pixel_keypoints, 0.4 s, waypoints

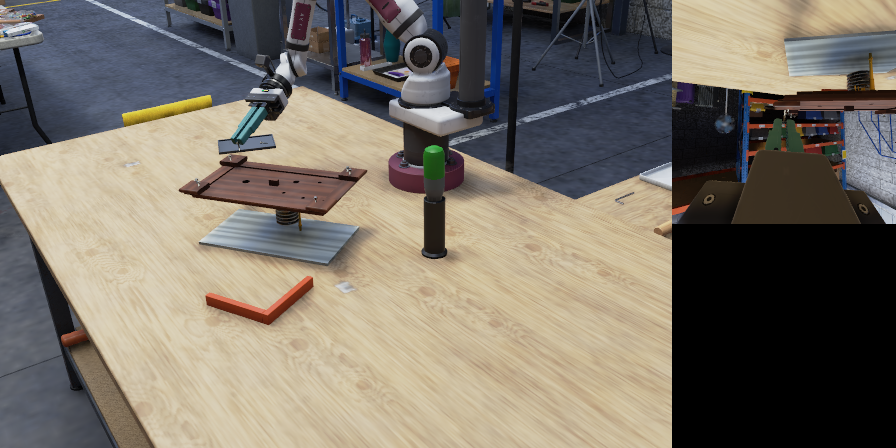R -201 -179 1518, -43 74 -51, 84 13 -53, 6. Camera 667, -6 -89 -45

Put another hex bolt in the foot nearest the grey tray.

R432327490400377479408378482
